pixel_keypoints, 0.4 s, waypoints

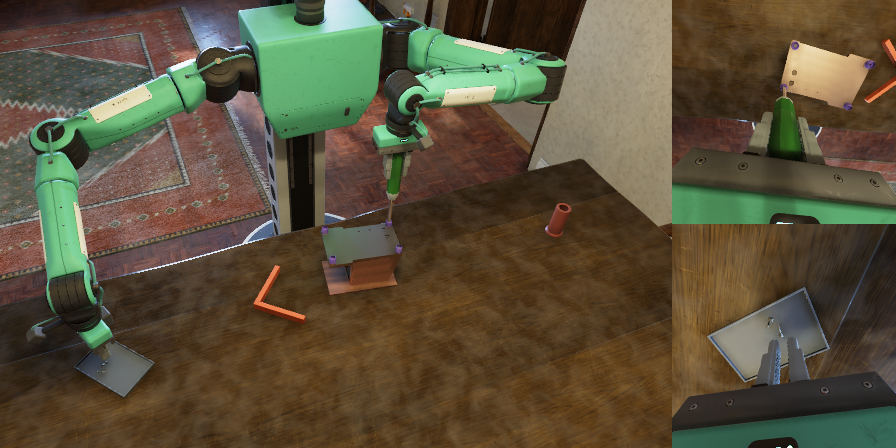R -513 280 1192, -2 71 71, -72 -50 48, 11. L 137 -121 1249, -2 70 72, -96 18 -20, 29. Camera 1096, 2 -71 -71

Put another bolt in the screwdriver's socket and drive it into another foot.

R251641500 L564355501554421503563419498
